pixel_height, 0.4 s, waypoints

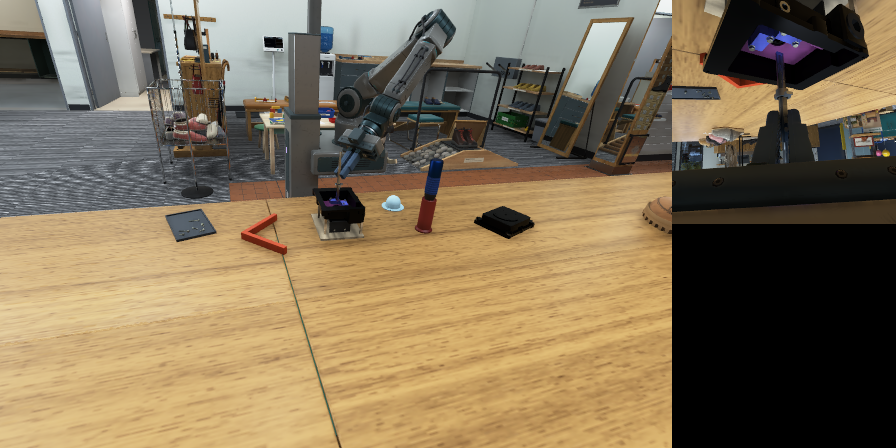R 32 305 856, -51 62 -60, 77 1 -64, 7. Base. Camera 458, 3 47 88, 100 -6 0

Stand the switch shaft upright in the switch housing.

R340176140500500500493 B500500500
